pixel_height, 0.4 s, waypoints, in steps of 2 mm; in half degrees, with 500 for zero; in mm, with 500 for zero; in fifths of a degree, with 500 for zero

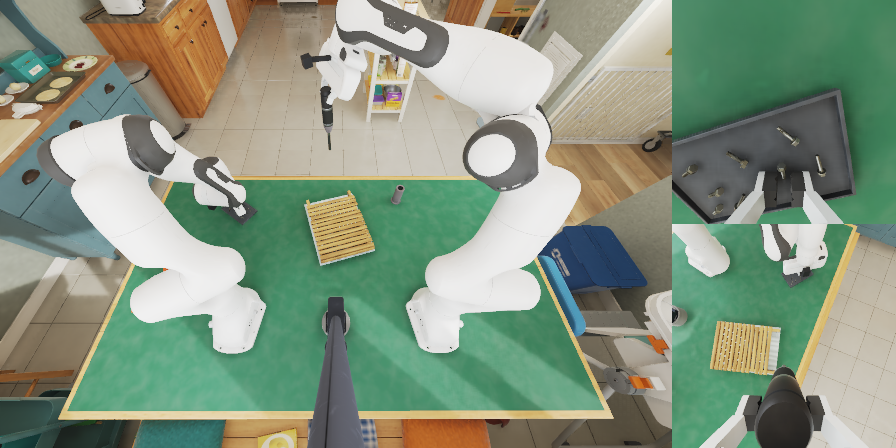R -28 400 693, -41 89 -17, -38 1 93, 36. L -470 881 613, -1 100 0, -57 0 82, 11. Head 0 60. Camera 1656, 0 87 50, 100 0 0

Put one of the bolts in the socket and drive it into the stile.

R310107603500485503490 L237204387500500500500 E500500
